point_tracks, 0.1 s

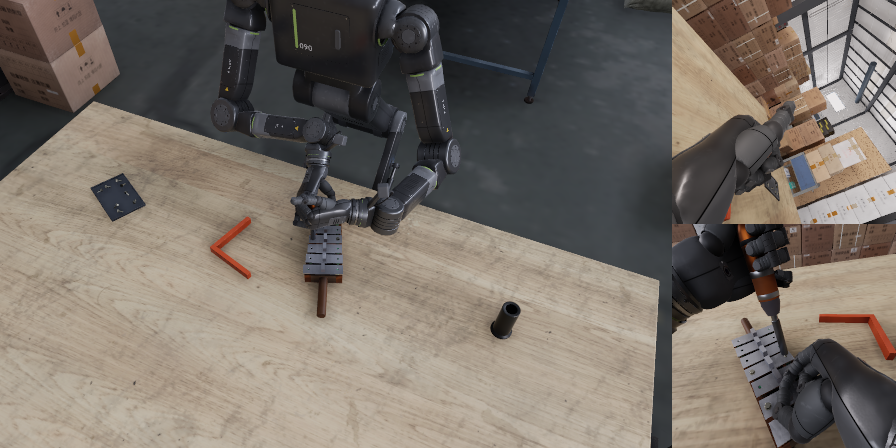R -20 -12 1350, 45 85 26, -72 52 -45, 0, tips 18 39 106, 19 50 107, 7 45 64, -10 42 58, -22 41 52. L -97 -78 1179, -77 -61 18, 61 -64 46, 0, tips 66 -94 79, 22 -35 68, 5 -30 61, -11 -29 61, -30 -50 74. Base. Camera 1083, 1 -64 -77
0: (305.2, 177.0, 1.319)
1: (330.1, 216.3, 1.355)
2: (324.3, 220.4, 1.346)
3: (0.018, 0.039, 0.106)
4: (0.019, 0.050, 0.107)
5: (0.007, 0.045, 0.064)
6: (-0.010, 0.042, 0.058)
7: (-0.022, 0.041, 0.052)
10: (333.0, 220.7, 1.158)
11: (294.0, 185.2, 1.184)
12: (288.2, 190.7, 1.174)
13: (0.066, -0.094, 0.079)
14: (0.022, -0.035, 0.068)
15: (0.005, -0.030, 0.061)
16: (-0.011, -0.029, 0.061)
17: (-0.030, -0.050, 0.074)
base: (0.000, 0.000, 0.000)

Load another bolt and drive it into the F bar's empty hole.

0: (305.2, 177.5, 1.320)
1: (330.0, 216.9, 1.356)
2: (324.3, 220.9, 1.347)
3: (0.018, 0.042, 0.104)
4: (0.020, 0.048, 0.106)
6: (-0.011, 0.042, 0.058)
7: (-0.021, 0.041, 0.053)
10: (332.9, 222.2, 1.165)
11: (294.2, 186.6, 1.190)
12: (288.4, 192.1, 1.180)
13: (0.063, -0.096, 0.079)
14: (0.021, -0.036, 0.065)
15: (0.005, -0.033, 0.058)
16: (-0.011, -0.031, 0.058)
